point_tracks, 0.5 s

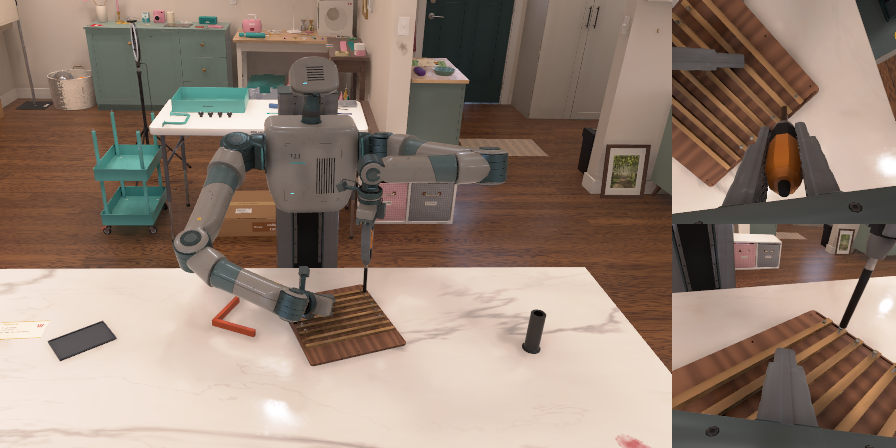R -22 218 1749, 35 5 93, 91 21 -36, 0. L 89 84 1728, -2 89 45, 24 -43 87, 27. Base. Camera 1775, 3 -89 -45
0: (311.7, 300.3, 1.637)
1: (324.6, 296.5, 1.752)
2: (330.7, 298.2, 1.745)
10: (367.7, 214.7, 1.674)
11: (367.3, 248.1, 1.749)
12: (364.1, 255.8, 1.708)
base: (0.000, 0.000, 0.000)

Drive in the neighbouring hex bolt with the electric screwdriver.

0: (311.7, 301.0, 1.639)
1: (324.5, 297.6, 1.755)
2: (330.6, 299.3, 1.748)
10: (367.4, 216.7, 1.677)
11: (366.6, 250.8, 1.748)
12: (364.1, 256.9, 1.716)
